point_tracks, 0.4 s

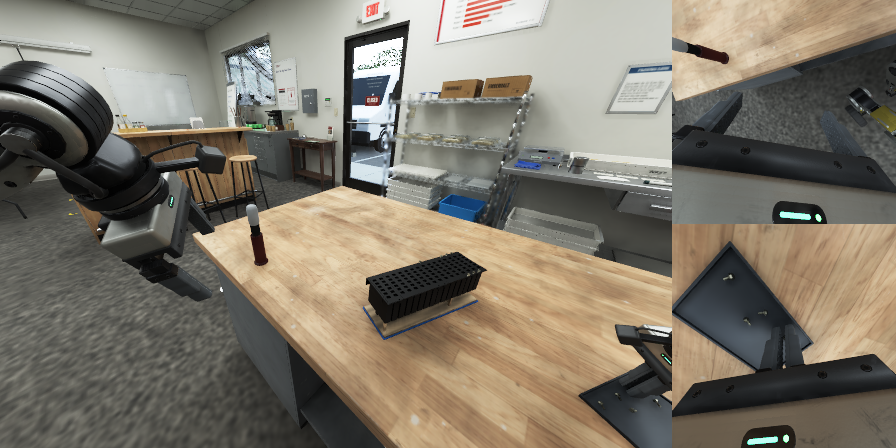R 564 308 423, 2 81 59, 16 -58 80, 6. L -198 48 332, 11 62 77, 31 72 -62, 108. Base. Camera 483, 0 -89 -45
0: (692.0, 357.3, 0.353)
1: (639.9, 394.4, 0.413)
2: (627.6, 378.5, 0.433)
10: (138.3, 198.1, 0.240)
11: (198.7, 295.3, 0.292)
12: (204.3, 224.4, 0.372)
base: (0.000, 0.000, 0.000)

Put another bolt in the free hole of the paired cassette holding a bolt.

0: (692.7, 352.0, 0.349)
1: (638.3, 387.3, 0.413)
2: (629.1, 374.7, 0.429)
10: (138.9, 198.0, 0.240)
11: (199.0, 295.2, 0.293)
12: (204.5, 224.4, 0.373)
